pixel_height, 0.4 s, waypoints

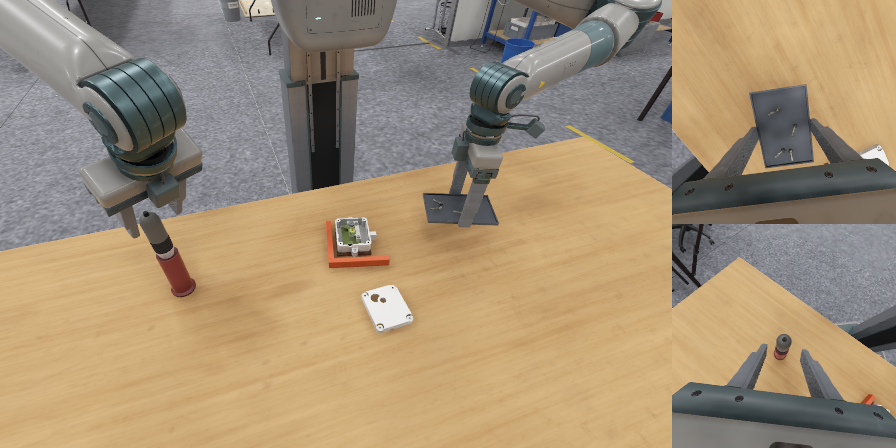R -288 372 409, -37 87 34, 66 -1 75, 62. L 275 494 583, 0 100 0, -6 0 -100, 96. Base. Camera 589, 0 69 73, 100 0 0

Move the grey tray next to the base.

R153215217500500500500 L424207095500488500490 B499500500
